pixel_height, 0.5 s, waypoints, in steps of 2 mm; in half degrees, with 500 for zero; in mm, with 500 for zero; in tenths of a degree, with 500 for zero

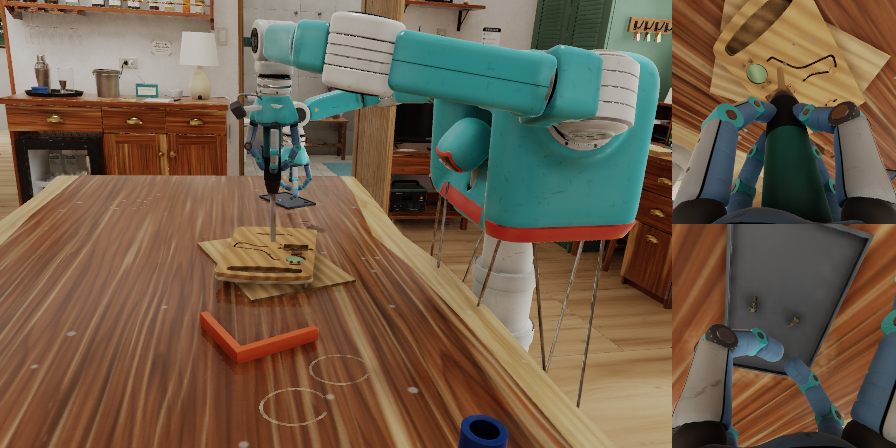R -104 371 1470, 1 100 -3, 99 0 14, 7, tips 0 -10 111, 96 0 109, 0 10 111, -92 0 112. L -106 195 962, 0 100 5, -99 0 -14, 21, tips 0 18 122, 17 0 122, 0 -17 122, -17 0 122. Base. Camera 1166, 1 30 95, 100 -5 0

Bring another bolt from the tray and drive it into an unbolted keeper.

R292189398t500500500i500500501m500500500r496500497 L270169480502500502485t501474483i466501475m504534475r539501461 B500500500
